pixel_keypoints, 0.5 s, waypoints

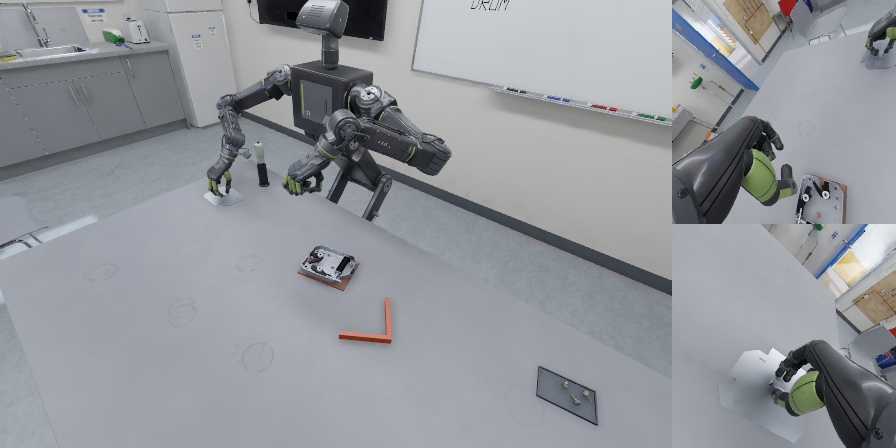R -463 -131 1255, -3 78 63, -68 44 -58, 17, tips 15 31 124, 23 63 125, 6 63 126, -10 40 66, -21 39 60. L -89 -81 850, -3 77 63, 97 -14 20, 12, tips 17 -28 107, 17 -67 108, 6 -43 74, -10 -40 66, -21 -39 59. Base. Camera 714, 2 -78 -63

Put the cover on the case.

R381414502390451499385454505t500505500i500495500m500495500r500501499l500500500 L465397501474454502460456500t500501500i501500500m500500500r500500500l500500500 B500500500
